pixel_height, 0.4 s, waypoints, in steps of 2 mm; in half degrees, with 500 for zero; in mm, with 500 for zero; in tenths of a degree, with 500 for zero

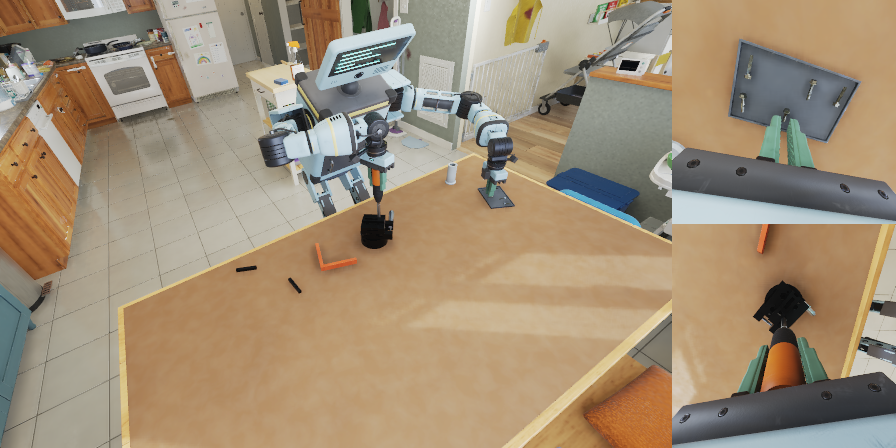R 78 614 954, 1 100 0, -70 1 72, 36. L 561 826 1145, 0 100 0, 11 0 -99, 10. Base. Camera 1617, -7 63 77, 99 11 0

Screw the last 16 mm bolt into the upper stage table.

R377185498500500500490 L488195387500499500500
